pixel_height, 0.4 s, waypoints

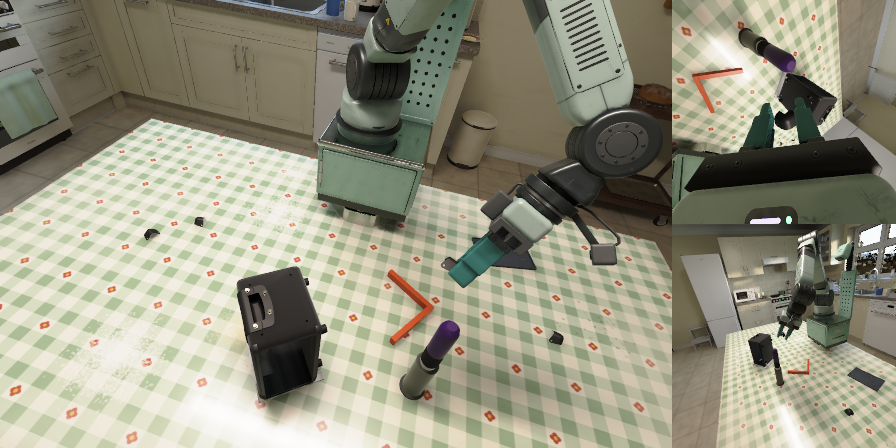R 214 361 289, -50 85 -19, -50 -46 -73, 31. Camera 651, 6 70 71, 100 -9 0

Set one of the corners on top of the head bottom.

R393305280484537513496
